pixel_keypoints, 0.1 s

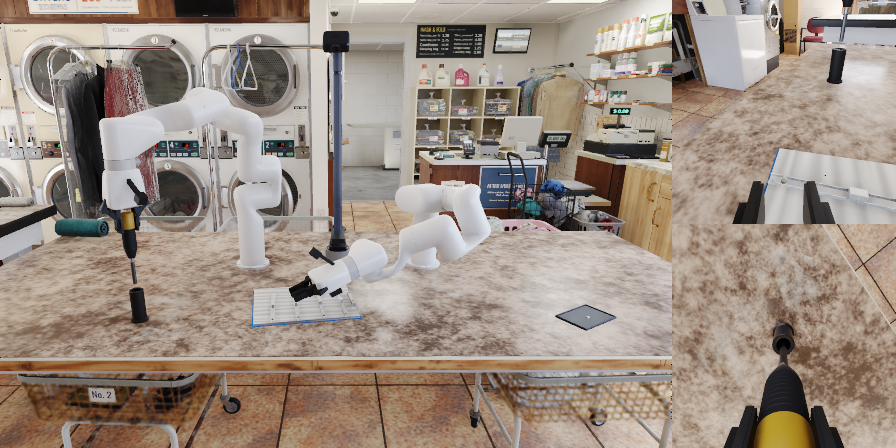R -575 -3 1250, -1 96 27, -64 20 -74, 35. L -106 198 1319, -89 39 -25, -36 -25 90, 26. Camera 627, 0 -96 -27

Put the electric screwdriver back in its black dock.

R287434500296497490288499511 L499574500461595500465604500
